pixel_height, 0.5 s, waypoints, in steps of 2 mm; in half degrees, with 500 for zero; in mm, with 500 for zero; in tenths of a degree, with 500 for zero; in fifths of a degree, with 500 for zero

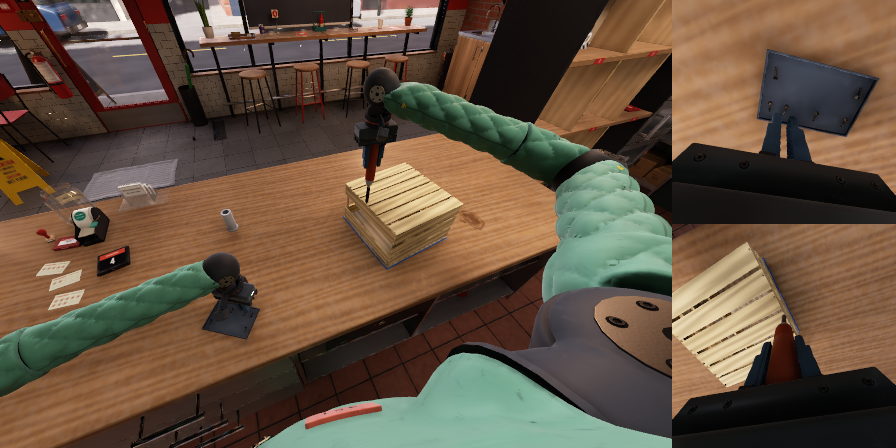R 111 407 648, 0 100 0, -96 0 -27, 30. L -288 727 333, 0 100 -1, -98 0 20, 9. Base. Head -21 46. Camera 1522, 0 72 69, 100 0 0

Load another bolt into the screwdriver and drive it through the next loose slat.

R370162556500500500490 L243306398500500500501 B500500500
